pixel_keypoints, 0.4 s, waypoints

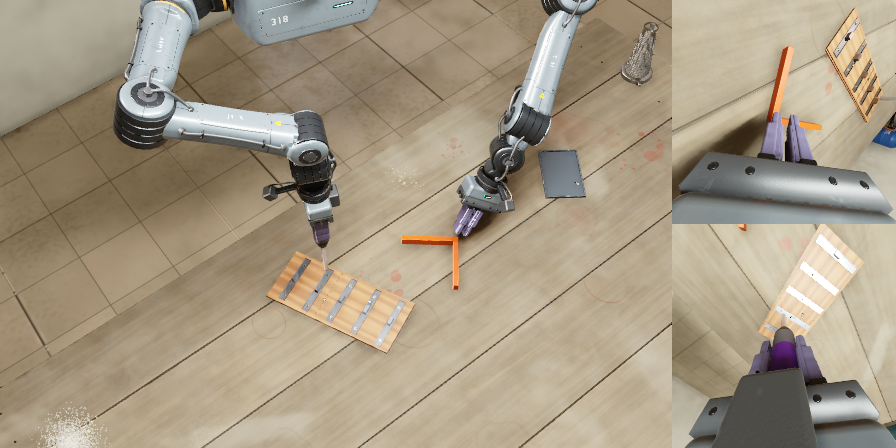R -33 7 1656, 8 58 81, 23 78 -58, 34. L 287 8 1804, -38 77 52, -92 -24 -32, 10. Base. Camera 1563, -7 -58 -81

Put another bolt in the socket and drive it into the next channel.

R479461517484506510485517522 L679416507654477513665475515 B500500500
